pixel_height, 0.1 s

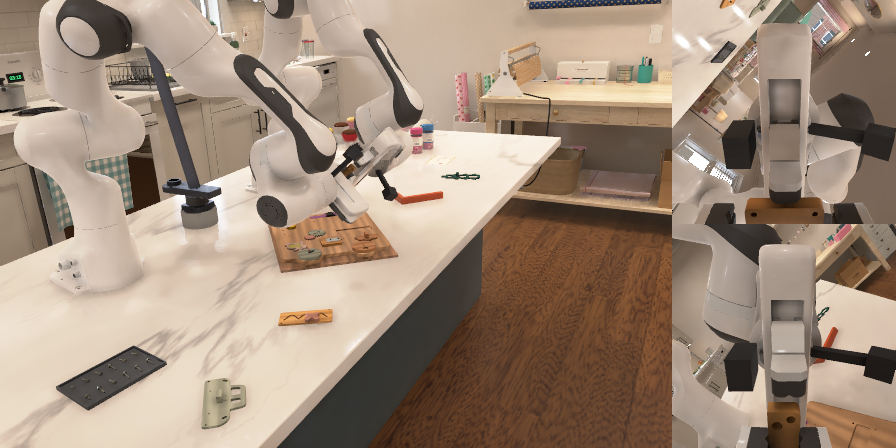R 0 367 1309, 51 0 86, 60 71 -36, 15. L 13 369 1328, -50 0 -86, 61 -70 -36, 54. Camera 567, -2 35 94, 100 6 0

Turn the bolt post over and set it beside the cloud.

R345172200500500500493 L350170199500500500500
